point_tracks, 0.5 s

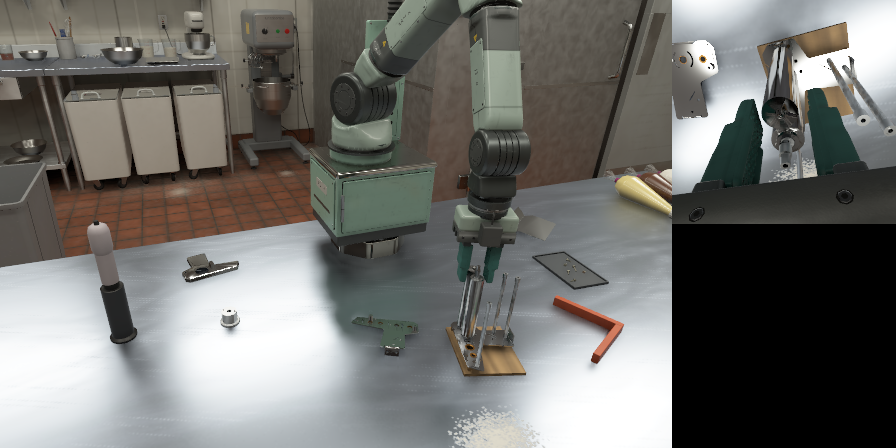R 249 87 809, -3 89 45, 100 4 -2, 36. Camera 579, 1 -90 -44
0: (486.0, 211.1, 0.756)
1: (458.6, 271.2, 0.810)
2: (490.0, 272.5, 0.809)

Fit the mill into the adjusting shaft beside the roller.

0: (485.6, 208.4, 0.765)
1: (458.4, 265.2, 0.828)
2: (490.2, 272.0, 0.810)
